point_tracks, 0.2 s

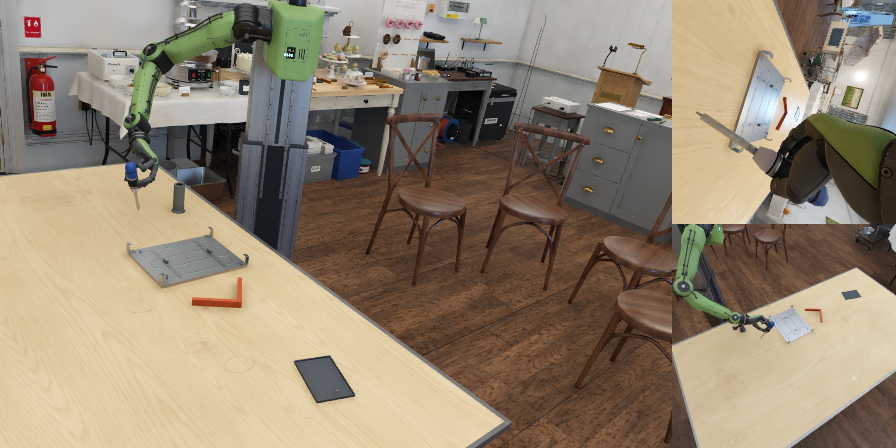R -624 -135 1836, -35 72 -60, 92 37 -9, 26, tips 16 28 124, 23 69 125, 6 69 125, -10 43 56. Base. Camera 1657, 15 -90 -40
0: (153.2, 153.9, 1.908)
1: (125.8, 176.5, 1.838)
2: (139.3, 181.9, 1.834)
3: (0.016, 0.028, 0.124)
4: (0.023, 0.069, 0.125)
5: (0.006, 0.069, 0.125)
6: (-0.010, 0.043, 0.056)
base: (0.000, 0.000, 0.000)

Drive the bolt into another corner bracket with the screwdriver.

0: (155.1, 155.0, 1.918)
1: (131.8, 176.4, 1.835)
2: (141.4, 180.1, 1.835)
3: (0.016, 0.053, 0.115)
4: (0.022, 0.056, 0.122)
5: (0.006, 0.057, 0.120)
